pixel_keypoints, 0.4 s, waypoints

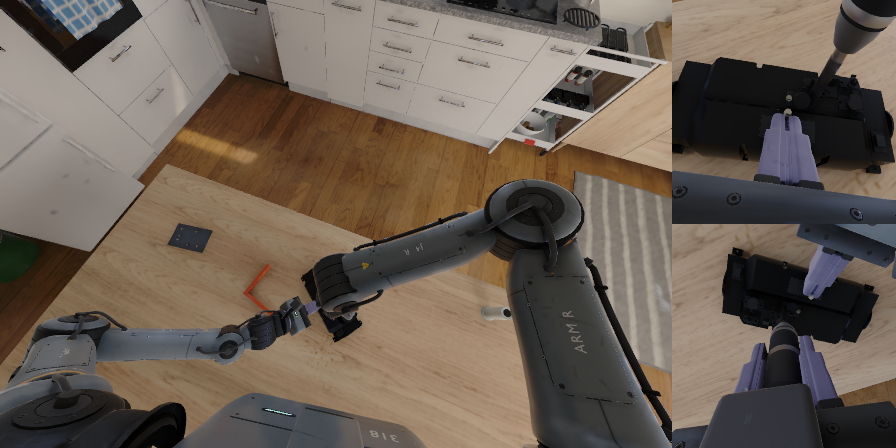R 5 223 638, -1 38 93, -83 -52 20, 30. L -58 268 747, 68 -10 73, 48 81 -34, 2. Base. Head 10 68. Camera 860, 0 -38 -93

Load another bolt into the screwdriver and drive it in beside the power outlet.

R503610448504618462497611453 L452640504482621506481615502 B500500500 E501500
